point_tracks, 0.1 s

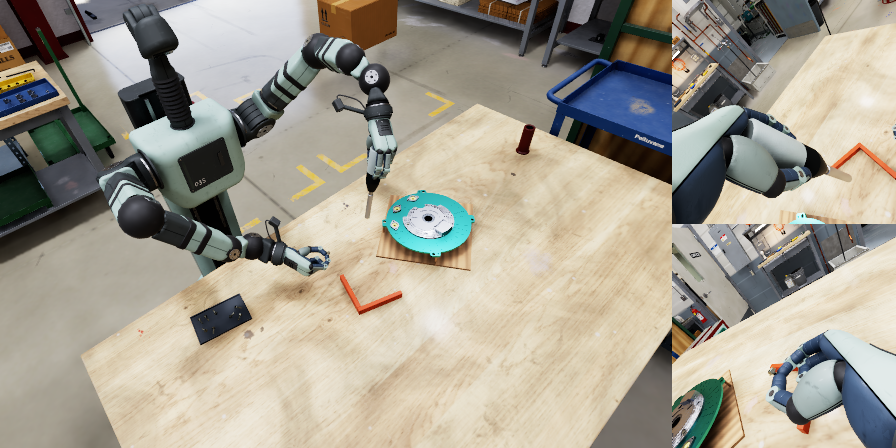R -20 82 1097, 88 -23 43, 44 73 -52, 0, tips 15 35 90, 16 46 91, 5 38 53, -8 36 47. L 90 -126 969, -10 77 63, -35 -62 70, 27, tips 13 -19 104, 20 -58 105, 6 -59 106, -8 -36 47. Base. Camera 983, -7 -69 -72
0: (285.6, 266.0, 1.046)
1: (325.9, 250.9, 1.103)
2: (329.2, 256.7, 1.092)
3: (0.015, 0.035, 0.090)
4: (0.016, 0.046, 0.091)
5: (0.005, 0.038, 0.053)
6: (-0.008, 0.036, 0.047)
10: (382.5, 122.0, 0.893)
11: (369.5, 164.0, 0.986)
12: (377.8, 174.7, 0.953)
13: (0.013, -0.019, 0.104)
14: (0.020, -0.058, 0.105)
15: (0.006, -0.059, 0.106)
16: (-0.008, -0.036, 0.047)
base: (0.000, 0.000, 0.000)

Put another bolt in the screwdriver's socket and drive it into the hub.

0: (297.8, 264.0, 1.060)
1: (337.1, 244.8, 1.106)
2: (340.8, 250.3, 1.095)
3: (0.017, 0.044, 0.085)
4: (0.018, 0.036, 0.084)
10: (381.3, 121.2, 0.887)
11: (369.4, 165.3, 0.974)
12: (375.1, 172.5, 0.951)
13: (0.016, -0.049, 0.093)
14: (0.019, -0.045, 0.101)
15: (0.005, -0.043, 0.099)
